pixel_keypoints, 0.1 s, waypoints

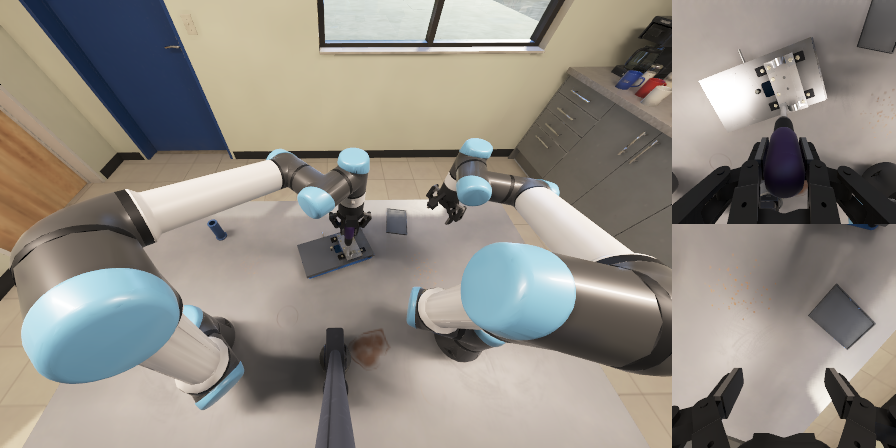R 390 -40 849, -1 60 80, -51 -69 51, 85. L 45 16 758, 1 59 80, 100 -1 0, 34. Camera 1616, 0 -60 -80

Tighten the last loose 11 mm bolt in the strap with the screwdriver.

R614449500612497499591469500 L514473506518507505505507506
